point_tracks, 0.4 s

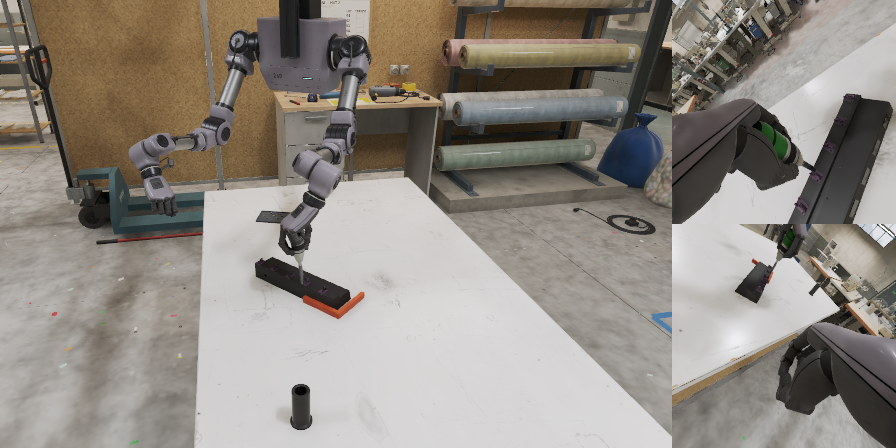R -555 -25 1557, -1 89 45, 63 36 -69, 0, tips 15 42 108, 21 49 109, 5 44 70, -11 41 62, -27 38 56. L -108 68 1329, 10 90 43, 92 -25 31, 29, tips 15 -24 124, 22 -68 125, 5 -68 125, -12 -43 56, -28 -40 51. Base. Camera 831, 2 -89 -45
0: (162.7, 182.1, 1.503)
1: (167.1, 214.6, 1.564)
2: (169.4, 216.7, 1.550)
3: (0.015, 0.042, 0.108)
4: (0.021, 0.049, 0.109)
5: (0.005, 0.044, 0.070)
6: (-0.011, 0.041, 0.062)
7: (-0.027, 0.038, 0.056)
10: (291.0, 208.5, 1.277)
11: (304.9, 244.7, 1.336)
12: (288.7, 249.2, 1.321)
13: (0.015, -0.024, 0.124)
14: (0.022, -0.068, 0.125)
15: (0.005, -0.068, 0.125)
16: (-0.012, -0.043, 0.056)
17: (-0.028, -0.040, 0.051)
base: (0.000, 0.000, 0.000)

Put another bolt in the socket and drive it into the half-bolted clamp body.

0: (162.6, 182.1, 1.503)
1: (167.1, 214.6, 1.564)
2: (169.4, 216.7, 1.550)
3: (0.016, 0.043, 0.108)
4: (0.021, 0.048, 0.108)
5: (0.005, 0.044, 0.069)
6: (-0.012, 0.041, 0.062)
10: (276.2, 208.4, 1.301)
11: (295.3, 244.2, 1.345)
12: (284.6, 248.8, 1.336)
13: (0.019, -0.059, 0.111)
14: (0.022, -0.050, 0.120)
15: (0.004, -0.051, 0.118)
